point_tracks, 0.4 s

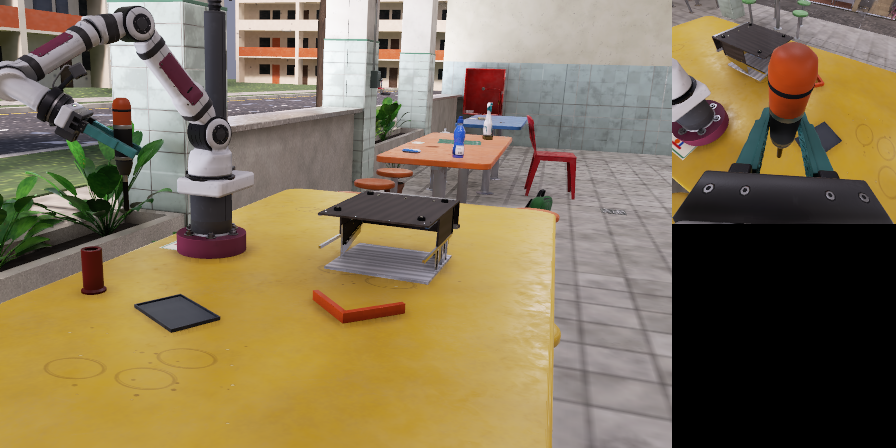R -391 -142 1193, 84 49 24, 12 26 -96, 34. Camera 1193, 3 -97 -23
0: (72.1, 116.0, 1.164)
1: (133.6, 147.1, 1.219)
2: (128.2, 151.2, 1.167)

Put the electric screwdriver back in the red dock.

0: (37.1, 138.0, 1.169)
1: (96.8, 170.3, 1.196)
2: (92.9, 172.0, 1.176)
